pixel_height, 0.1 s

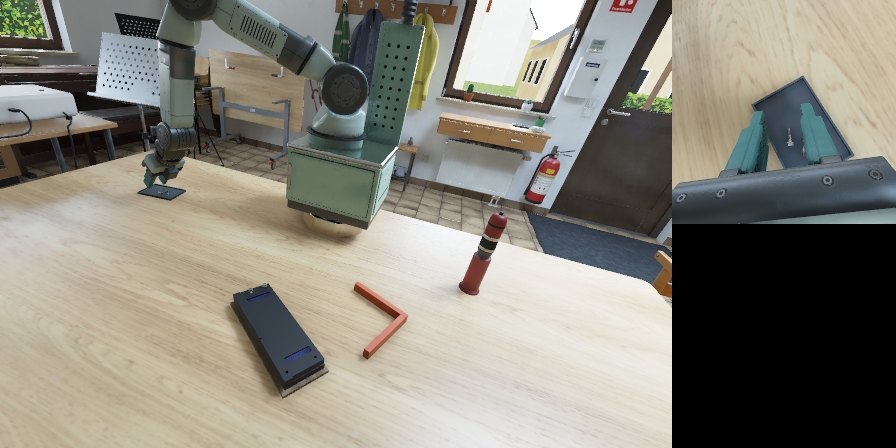R -513 413 894, -54 77 34, 53 0 85, 36. Camera 458, 6 49 87, 99 -12 0

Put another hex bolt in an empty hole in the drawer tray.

R155180044500500500473
